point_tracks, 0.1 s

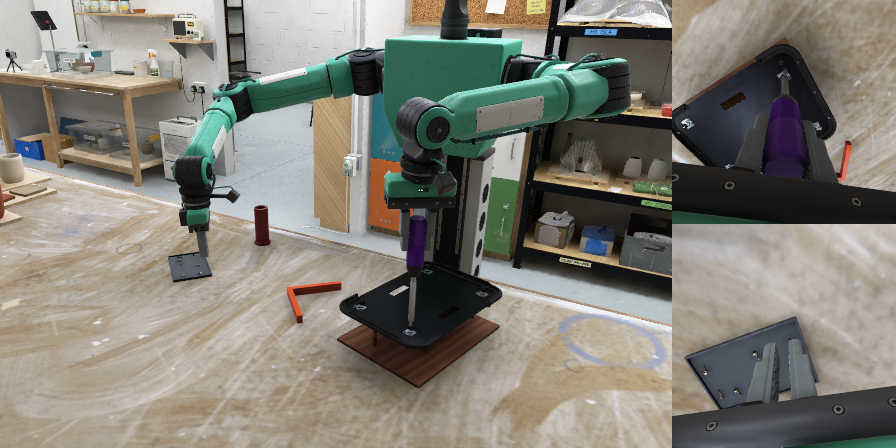R -332 68 1367, 4 93 37, 18 36 -91, 10. L 137 32 935, -1 91 42, -100 2 -6, 29. Base. Camera 650, 1 -92 -38
0: (196.6, 205.1, 1.323)
1: (203.2, 247.5, 1.381)
2: (202.8, 252.3, 1.353)
10: (419.7, 175.8, 0.884)
11: (400.7, 241.8, 0.934)
12: (428.7, 241.2, 0.936)
base: (0.000, 0.000, 0.000)

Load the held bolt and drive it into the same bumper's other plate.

0: (188.5, 206.9, 1.350)
1: (186.9, 248.8, 1.404)
2: (187.6, 253.5, 1.378)
10: (421.2, 177.5, 0.882)
11: (410.2, 243.4, 0.932)
12: (421.7, 243.2, 0.933)
